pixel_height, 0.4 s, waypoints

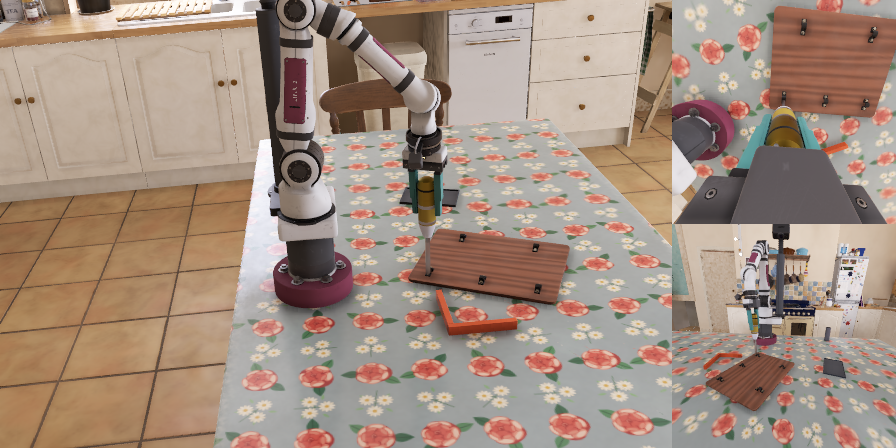R 145 647 1306, 4 100 9, 92 0 -39, 36. Camera 819, -3 46 89, 100 7 0

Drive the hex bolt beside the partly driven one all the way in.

R427206174499500500490
